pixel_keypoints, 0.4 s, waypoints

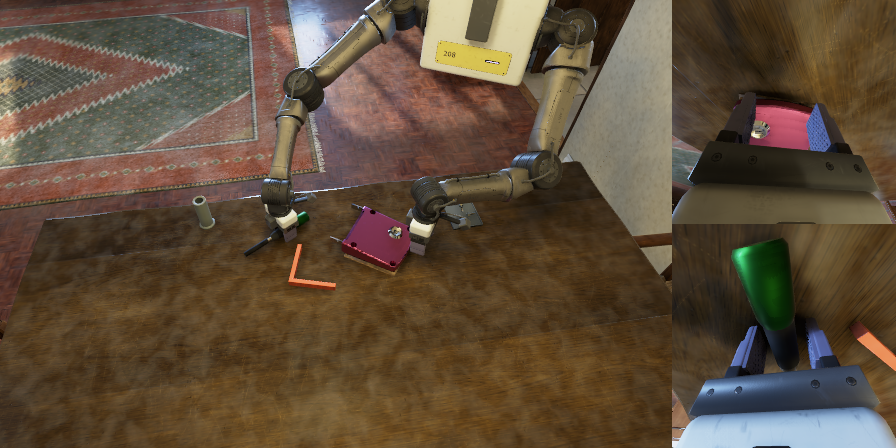R -157 19 1386, 4 62 79, 63 59 -50, 50. L 238 44 1248, 5 65 76, -45 69 -57, 64. Base. Camera 1095, -1 -63 -77

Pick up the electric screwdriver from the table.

R443470500445503494452513506 L589478500
